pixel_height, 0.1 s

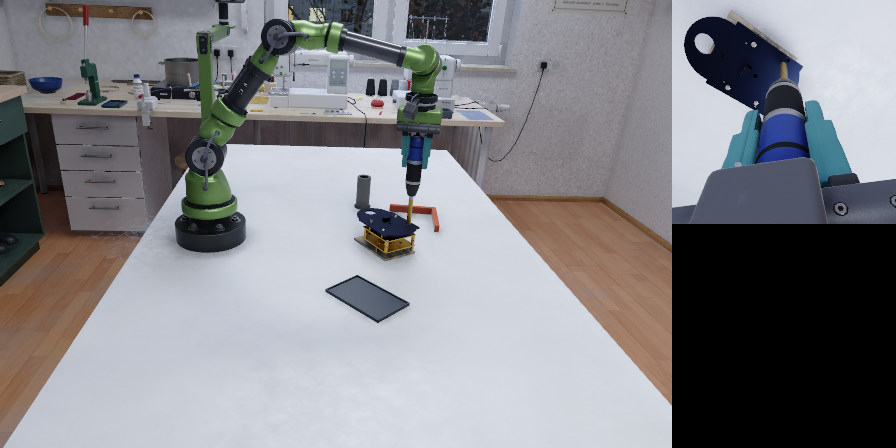R 195 347 1147, 1 100 0, 98 0 -21, 34. Camera 571, 2 41 91, 100 -4 0

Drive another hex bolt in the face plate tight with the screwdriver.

R414163220500500500466
